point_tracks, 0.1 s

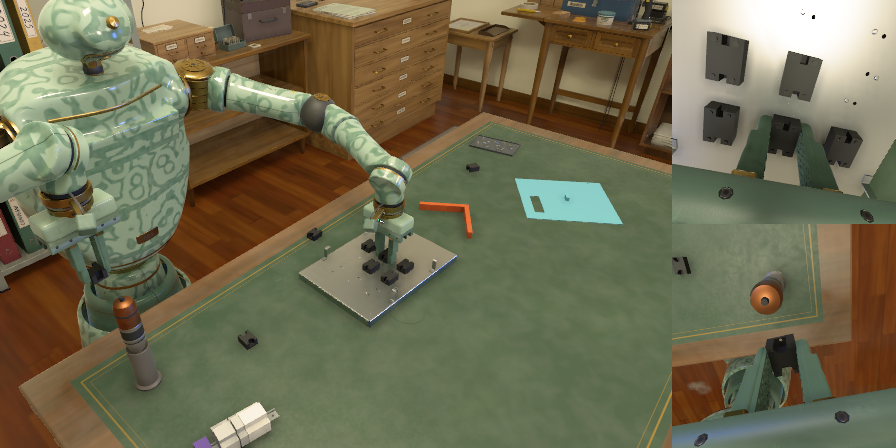R -388 73 827, 1 82 57, -62 45 -64, 24. L 117 72 1208, 1 82 57, -70 -40 59, 25. Base. Camera 775, -1 -82 -57
0: (70.4, 205.3, 0.759)
1: (105.2, 261.7, 0.841)
2: (79.8, 275.6, 0.812)
10: (387.4, 210.7, 1.140)
11: (377.8, 249.5, 1.221)
12: (392.3, 257.8, 1.195)
base: (0.000, 0.000, 0.000)

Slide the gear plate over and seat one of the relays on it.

0: (70.0, 205.3, 0.759)
1: (98.2, 265.3, 0.833)
2: (86.4, 271.8, 0.820)
10: (377.2, 213.9, 1.127)
11: (371.7, 255.1, 1.201)
12: (378.1, 259.0, 1.190)
